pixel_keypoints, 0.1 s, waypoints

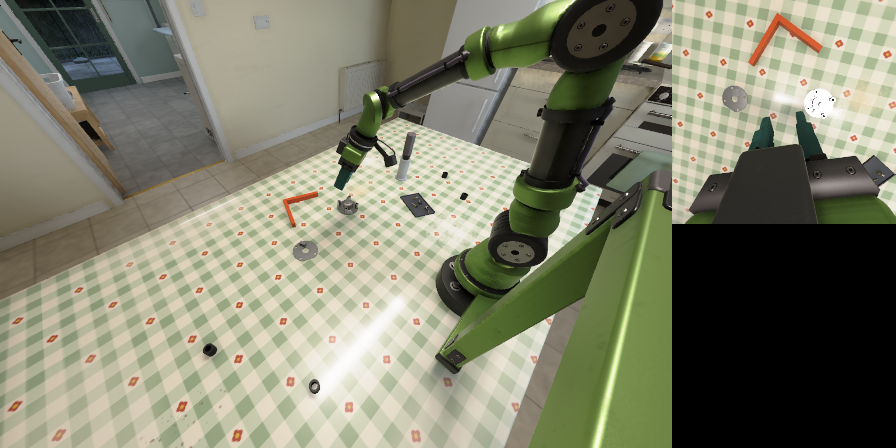R 18 -123 639, -33 60 73, 37 -63 68, 34. Camera 547, 0 -69 -73

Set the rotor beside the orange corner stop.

R529395620508447604512432599
